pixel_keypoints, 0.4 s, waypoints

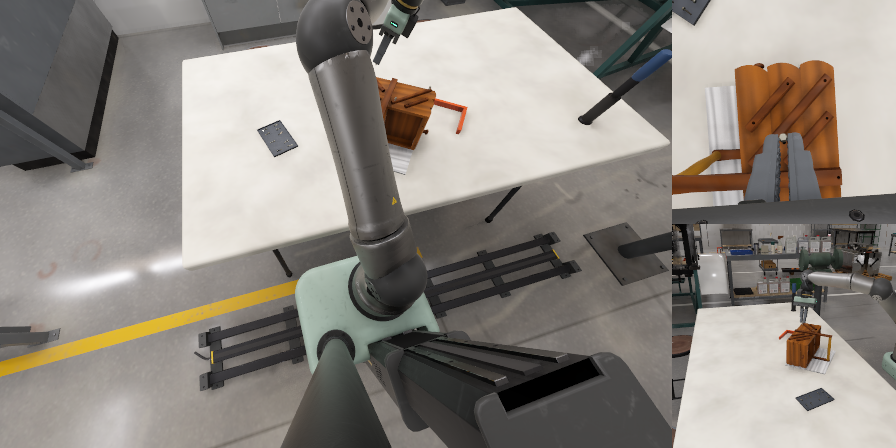R 117 -459 616, -29 30 91, 34 -86 39, 6. Base. Camera 625, 0 -40 -91

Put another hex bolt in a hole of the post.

R601196543564255536567250529 B500500500
